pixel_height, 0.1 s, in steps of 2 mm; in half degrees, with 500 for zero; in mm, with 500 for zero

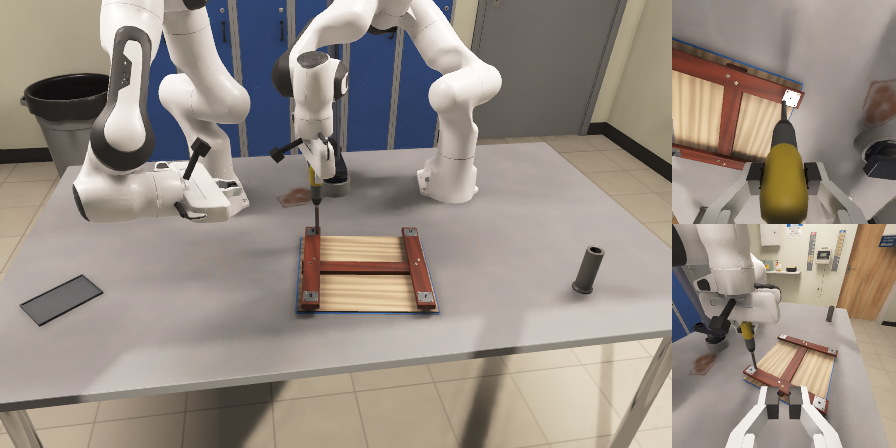R -200 526 925, 87 14 47, 48 0 -88, 8. L -38 600 1137, 2 100 1, -34 0 94, 34. Camera 1576, 1 55 84, 100 -2 0

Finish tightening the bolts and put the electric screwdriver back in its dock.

R231187525500500500501 L314174486500501500466
